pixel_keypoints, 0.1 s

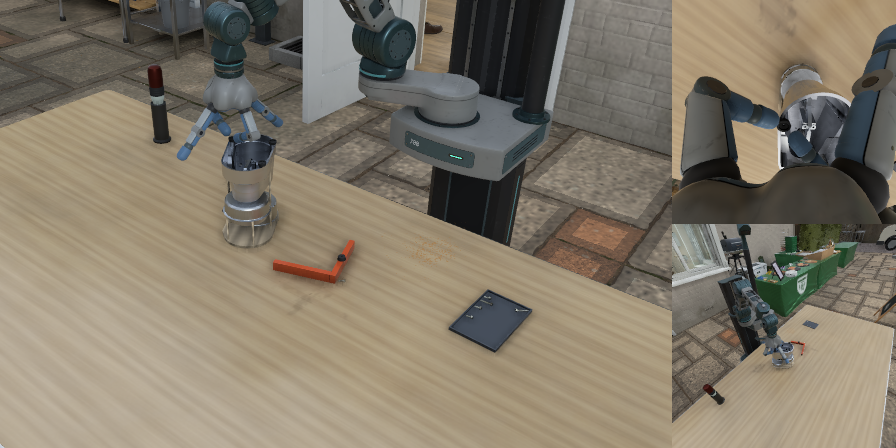R -220 -170 1565, -3 84 55, 68 42 -60, 22, tips 0 -21 128, 124 0 138, 0 20 127, -124 0 138. Base. Camera 888, 3 -84 -54

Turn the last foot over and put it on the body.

R394296498392370496402380499t500500501i500500501m500500500r500500500
